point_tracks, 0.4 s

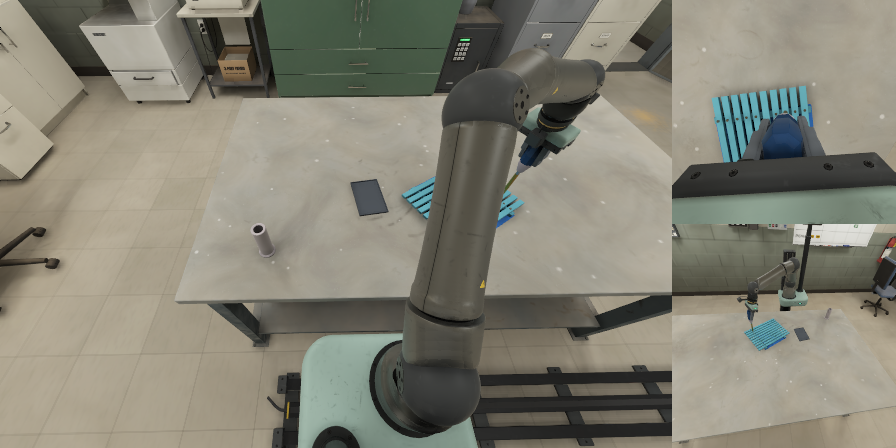R 532 -183 715, 23 45 87, 50 71 -50, 33. Base. Camera 674, 0 -57 -82
0: (551.1, 121.6, 0.611)
1: (521.2, 150.4, 0.728)
2: (538.3, 161.8, 0.701)
base: (0.000, 0.000, 0.000)

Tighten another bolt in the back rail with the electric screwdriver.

0: (547.6, 125.7, 0.617)
1: (520.0, 154.6, 0.731)
2: (533.7, 163.9, 0.710)
